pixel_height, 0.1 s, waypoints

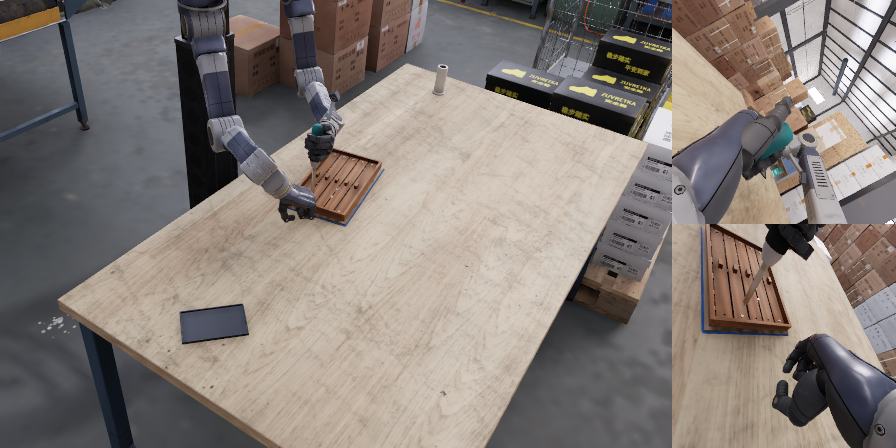R -29 1053 1329, 0 100 0, 88 0 47, 4, tips 18 33 106, 18 61 108, 6 44 75, -10 40 66, -21 39 60. L -30 880 1454, -75 -26 -61, -64 6 76, 0, tips 65 -96 78, 21 -39 83, 5 -31 72, -11 -28 66, -29 -47 76. Base. Camera 1115, 4 62 78, 100 -7 0

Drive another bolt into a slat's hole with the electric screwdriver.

R296220062500500500501t500501499i500499499m500500500r500500500l500500501 L289138236502500500500t500501503i501499496m500498494r500499497l500500499 B500501500
